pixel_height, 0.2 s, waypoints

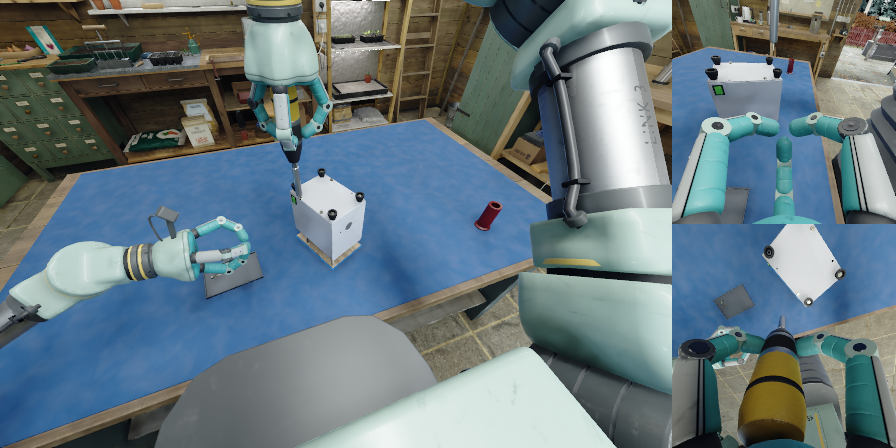R -68 181 352, -1 100 4, 87 3 -50, 30, tips 0 -31 134, 21 9 133, -13 9 131. L -171 363 285, 89 22 40, 45 -58 -68, 14, tips 0 15 133, 13 -7 133, -13 -7 132. Base. Head -19 47. Camera 572, 0 73 68, 100 0 0

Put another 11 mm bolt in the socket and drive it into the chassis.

R315132385500544500485t500516492i480486483m514490487 L237247194462488497501t500500500i500500500m500500500 B500500500 E501500
